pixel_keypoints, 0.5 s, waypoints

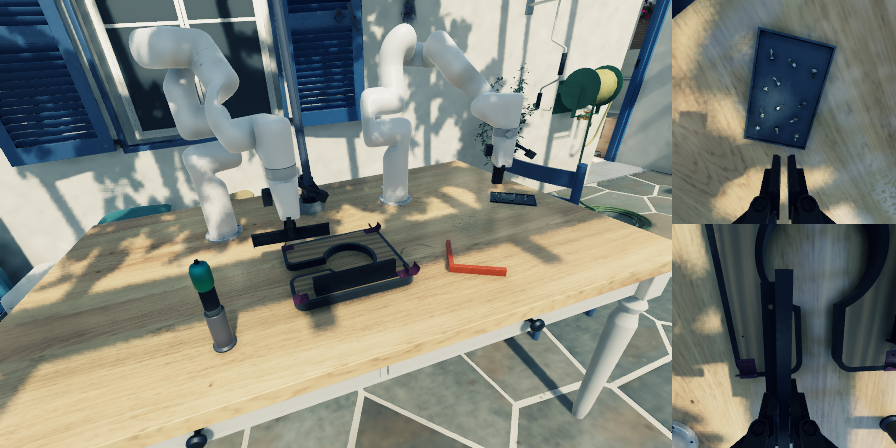R -120 14 797, 7 88 48, 20 46 -87, 8. L 590 -172 1100, 8 89 46, -23 46 -86, 7. Camera 487, -8 -89 -46

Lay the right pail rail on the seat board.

R484430577488488566488492577 L665379500660431496658426504
